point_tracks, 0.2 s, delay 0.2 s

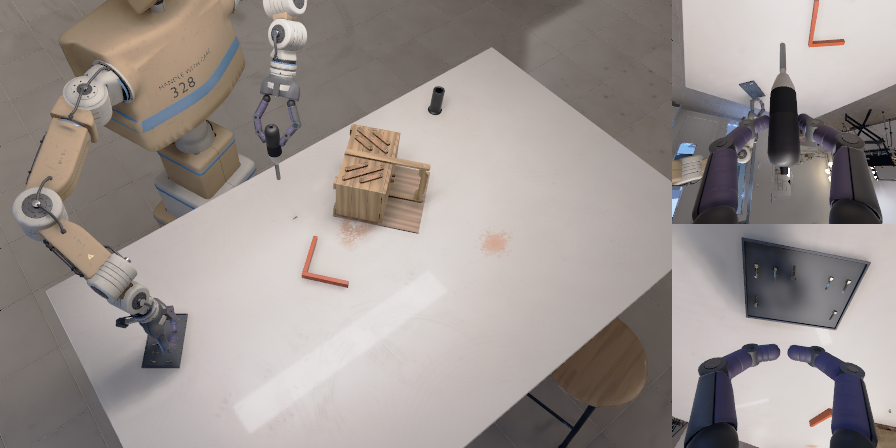R -399 277 1378, 20 53 82, -11 -82 56, 7, tips 0 -12 130, 0 11 131. L -147 -203 1315, -17 93 33, 97 22 -13, 28, tips 0 22 145, 0 -23 146. Base. Camera 2135, 0 -55 -84
0: (152.2, 315.3, 1.279)
1: (174.6, 339.4, 1.370)
2: (175.1, 329.2, 1.385)
3: (0.000, -0.012, 0.130)
4: (0.000, 0.011, 0.131)
10: (279.7, 86.4, 1.275)
11: (282.5, 139.5, 1.312)
12: (263.4, 135.4, 1.318)
13: (0.000, 0.022, 0.145)
14: (0.000, -0.023, 0.146)
base: (0.000, 0.000, 0.000)

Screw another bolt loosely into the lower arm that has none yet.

0: (152.1, 333.4, 1.299)
1: (164.0, 362.5, 1.381)
2: (165.7, 352.5, 1.399)
4: (0.000, 0.011, 0.130)
10: (279.8, 86.2, 1.275)
11: (279.6, 138.7, 1.312)
12: (266.4, 135.9, 1.317)
13: (0.000, -0.006, 0.132)
14: (0.000, 0.018, 0.125)
